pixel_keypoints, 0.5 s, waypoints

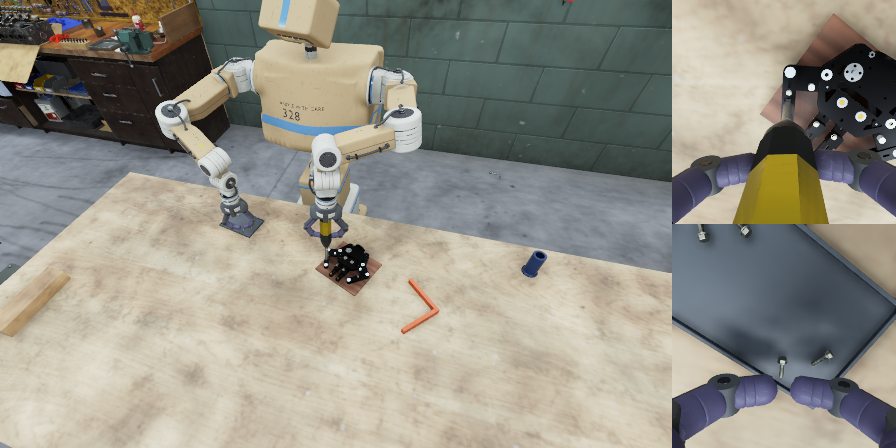R -350 17 1224, 5 68 73, 99 -10 3, 7, tips 0 -12 130, 0 11 130. L -32 41 1010, -3 68 73, 100 4 1, 28, tips 0 23 130, 0 -21 130. Base. Camera 916, -5 -68 -73

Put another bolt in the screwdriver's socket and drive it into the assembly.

R398471501405506501409505501t500500500i500499500 L513481506504520505495517498t500485493i500523486 B500499500
